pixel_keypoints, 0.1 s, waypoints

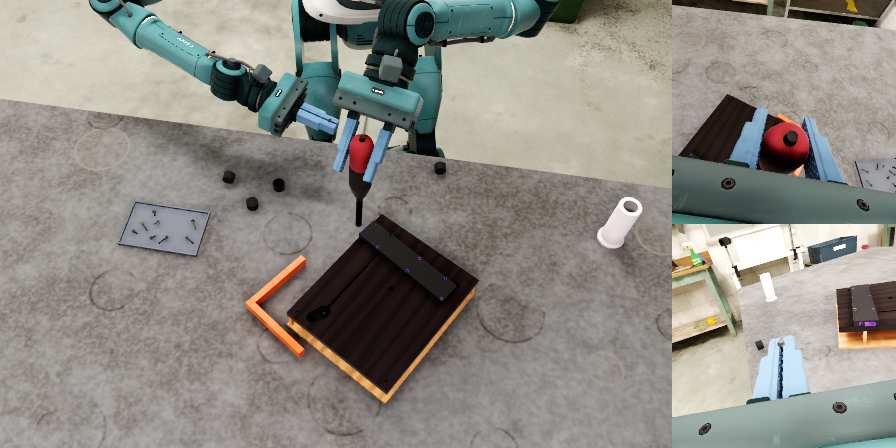R -10 -179 1234, 90 41 -11, -41 77 -49, 2. L 26 -77 942, -33 94 10, -91 -34 22, 34. Base. Camera 1830, 0 -54 -84

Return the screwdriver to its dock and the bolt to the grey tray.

R435312499496346499492356501 L546291500507409497528420502 B555530499
